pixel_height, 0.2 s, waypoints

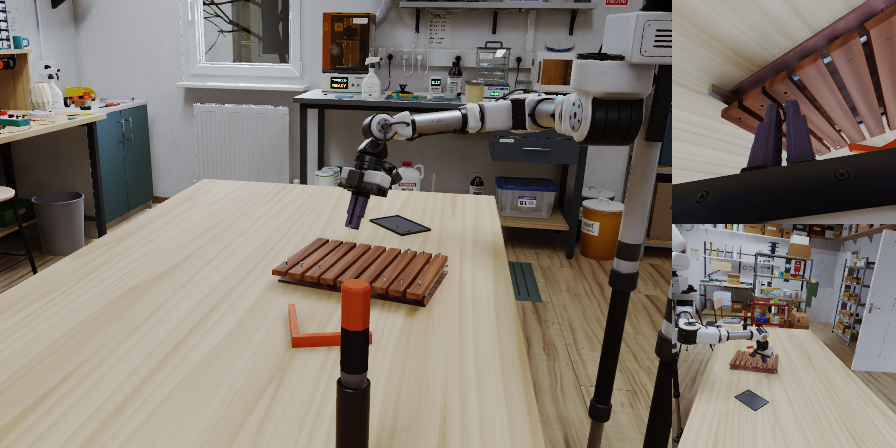R 44 411 1354, -26 90 -34, 74 -5 -68, 6. Base. Camera 494, 0 29 96, 100 -1 0

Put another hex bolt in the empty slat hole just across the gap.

R350228073497499502494 B500500500
